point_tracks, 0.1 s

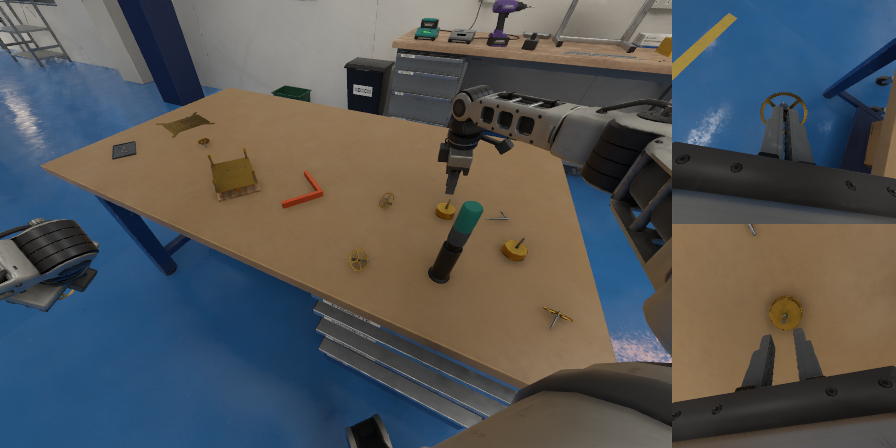R 302 -100 662, 11 69 71, -33 70 -63, 23. L -507 109 455, -70 37 61, 12 -78 61, 4. Base. Head -20 45. Camera 499, 0 -71 -71
0: (460.8, 143.0, 0.577)
1: (449.9, 180.0, 0.676)
2: (449.2, 189.9, 0.649)
10: (56.3, 265.5, 0.382)
11: (60.2, 277.2, 0.463)
12: (49.3, 289.8, 0.448)
base: (0.000, 0.000, 0.000)
head: (-0.342, 0.787)

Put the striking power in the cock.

0: (465.7, 145.6, 0.579)
1: (452.8, 183.1, 0.676)
2: (450.3, 191.6, 0.653)
10: (56.3, 265.5, 0.382)
11: (59.2, 278.3, 0.461)
12: (50.3, 288.6, 0.449)
head: (-0.340, 0.787)
